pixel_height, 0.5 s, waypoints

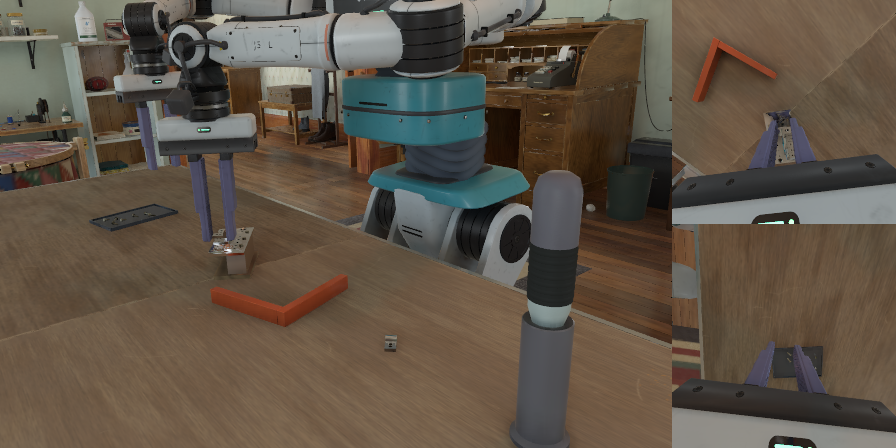R -345 201 1080, 0 100 0, -81 0 -59, 35. L -183 252 781, 0 100 0, -100 0 -1, 23. Base. Camera 323, -1 30 95, 100 5 0

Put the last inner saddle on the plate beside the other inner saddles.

R163161121 L219236062500500500477 B500500500
